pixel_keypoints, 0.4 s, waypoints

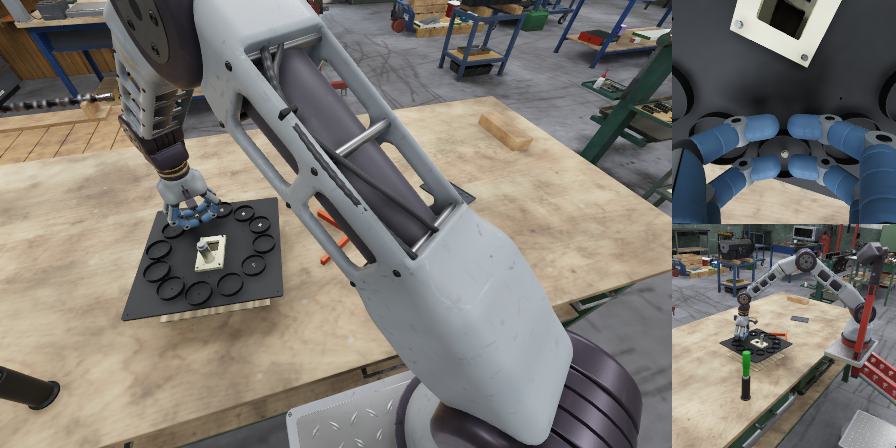R -339 -14 707, -4 63 78, -80 44 -40, 6, tips 19 -11 130, 18 11 130, -18 11 130, -18 -11 130. Base. Head -16 48. Camera 614, 0 -67 -74

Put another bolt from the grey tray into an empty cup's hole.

R396415500412471492405473503t500500500i500500500m500500500r500500500
